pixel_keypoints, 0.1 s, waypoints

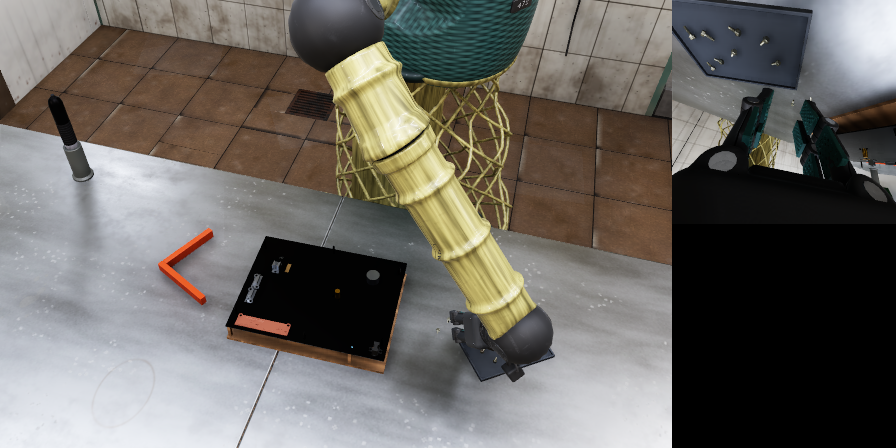R 236 174 1121, -9 10 99, -99 10 -10, 38. Base. Camera 1762, 0 -69 -73

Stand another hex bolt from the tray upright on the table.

R656665495654650495618652498
